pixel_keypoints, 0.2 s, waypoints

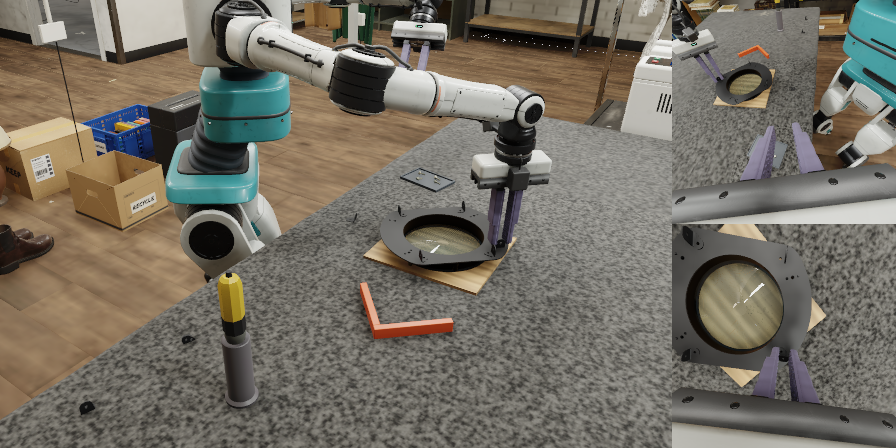R 313 23 1135, 1 85 53, 99 -9 11, 17. L 173 -331 1435, -23 94 -24, -95 -16 28, 29. Base. Camera 1400, 0 -87 -49

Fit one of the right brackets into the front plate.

R671435502655520502670517501 L580230500560293500580296500 B500500500
